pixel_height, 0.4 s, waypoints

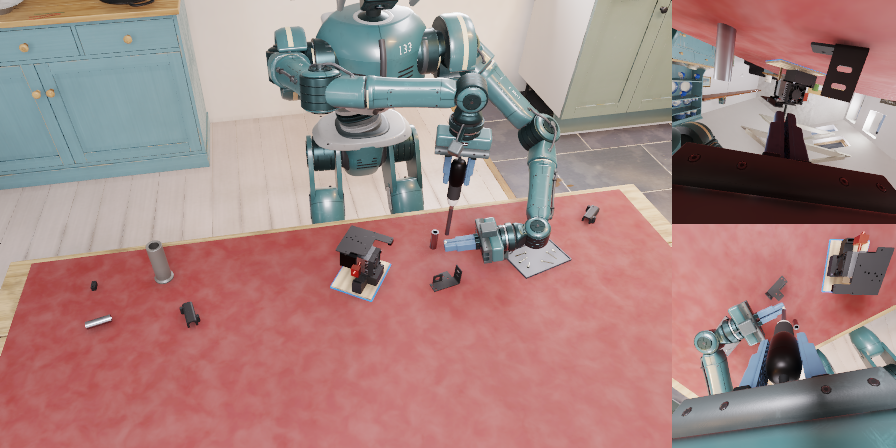R 255 732 943, 0 100 1, -99 0 17, 34. L 265 940 942, -98 19 0, 0 0 -100, 3. Base. Camera 1029, -1 68 74, 100 1 0

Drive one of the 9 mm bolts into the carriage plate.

R454181285500500500466 L448244089500500500503 B500500500
